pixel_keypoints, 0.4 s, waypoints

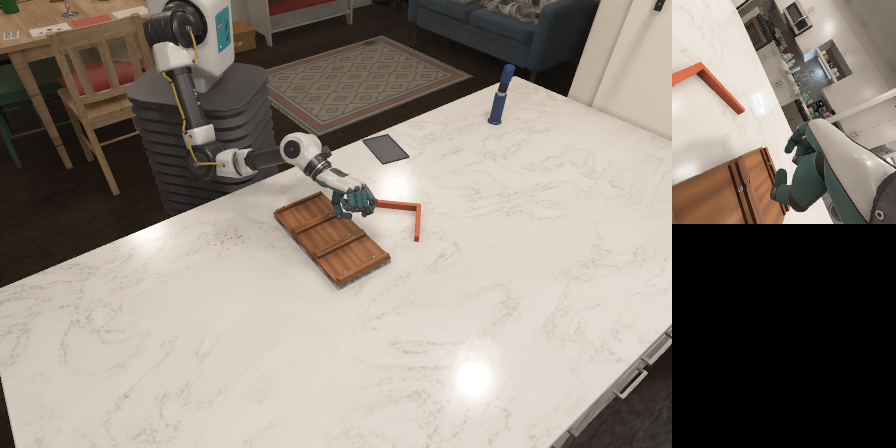R 51 -10 1117, 22 96 19, 88 -11 -46, 13, tips 17 27 106, 17 67 107, 7 43 74, -10 40 66, -22 39 60. Base. Camera 832, -1 -74 -67

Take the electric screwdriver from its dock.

R511394549528463519537455529t500500500i500499500m500500500r500500499l500500500 B500500500
